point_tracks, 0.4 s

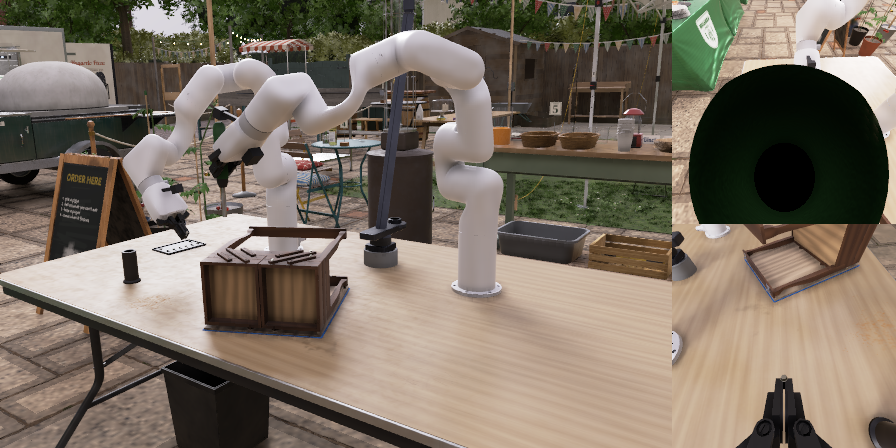R -445 17 1778, 58 77 -24, -64 26 -72, 2. L -264 -135 1448, -56 52 64, 65 -20 73, 29. Camera 544, -3 -97 -23
0: (158.9, 197.2, 1.807)
1: (183.4, 228.0, 1.785)
2: (177.2, 230.0, 1.770)
10: (246.6, 134.1, 1.370)
11: (230.6, 164.0, 1.466)
12: (214.1, 166.8, 1.430)

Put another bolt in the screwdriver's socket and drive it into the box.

0: (158.0, 204.9, 1.732)
1: (187.4, 228.3, 1.691)
2: (181.5, 230.1, 1.676)
10: (227.0, 134.2, 1.404)
11: (208.1, 163.7, 1.490)
12: (201.2, 164.8, 1.476)
